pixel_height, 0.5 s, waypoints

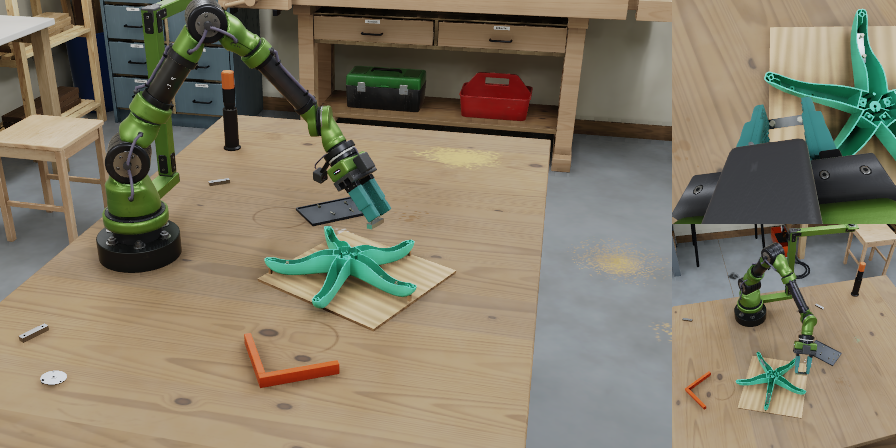R 80 715 1536, 53 74 -41, -52 -10 -85, 39. Camera 809, 0 44 90, 100 1 0

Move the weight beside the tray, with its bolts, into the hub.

R385224082499541501496
